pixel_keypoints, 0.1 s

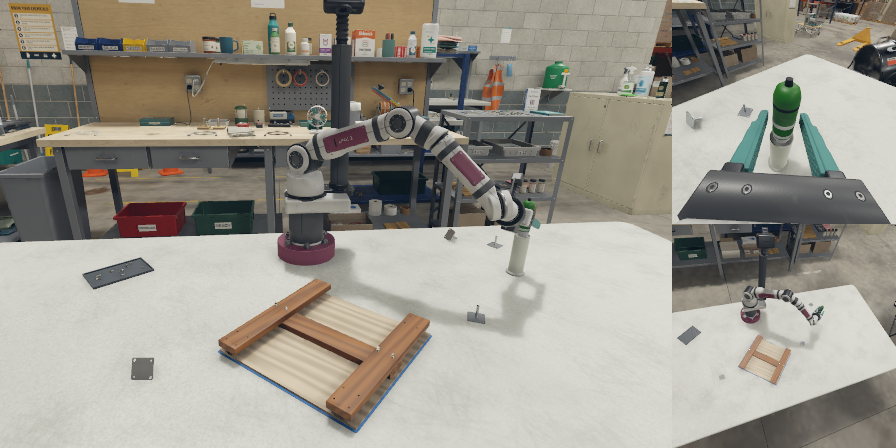R 499 -5 1059, 61 14 78, 74 25 -62, 46. Camera 1278, 2 -93 -36

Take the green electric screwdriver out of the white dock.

R675485500675491500700501500
